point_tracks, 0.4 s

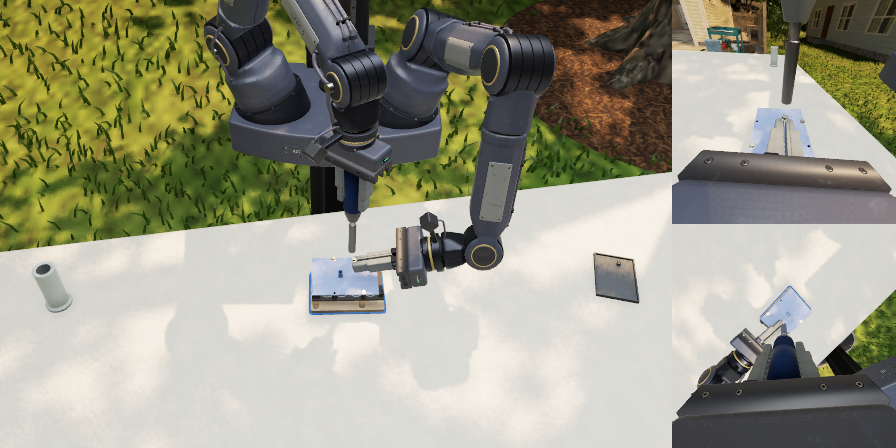R 29 -43 1025, 0 72 70, -79 -43 44, 32. L 43 73 1137, -96 16 23, 6 -69 72, 3. Base. Camera 920, 0 -72 -69
0: (353.9, 138.1, 0.941)
1: (365.2, 203.5, 1.013)
2: (339.9, 190.5, 1.036)
10: (423.2, 253.6, 1.108)
11: (358.6, 258.4, 1.145)
12: (358.1, 267.5, 1.128)
base: (0.000, 0.000, 0.000)

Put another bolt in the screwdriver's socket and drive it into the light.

0: (354.0, 137.6, 0.940)
1: (357.3, 199.0, 1.020)
2: (347.7, 194.0, 1.028)
10: (418.6, 253.6, 1.110)
11: (354.3, 259.1, 1.146)
12: (353.8, 267.4, 1.131)
